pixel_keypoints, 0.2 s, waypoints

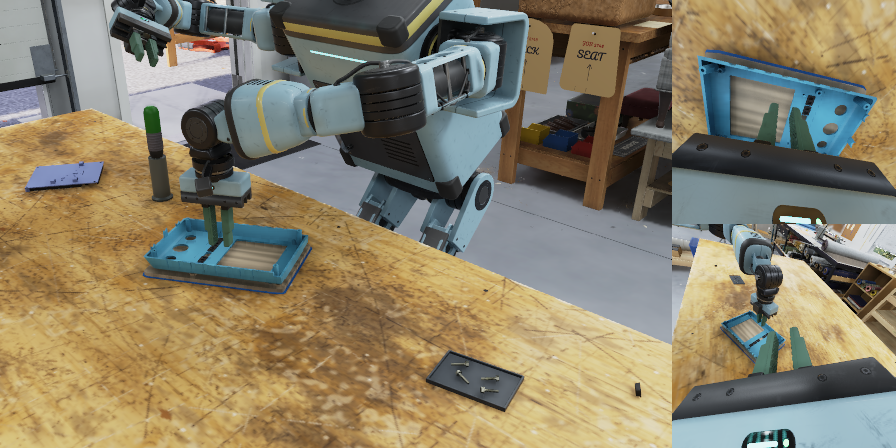R -366 -323 1274, 32 69 -65, -76 -22 -61, 18. L -204 24 1162, 1 90 44, -97 -10 23, 17. Base. Camera 597, -1 -90 -44

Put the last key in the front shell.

R303204500320255500302245500 L403432478397525480419530478 B500500500
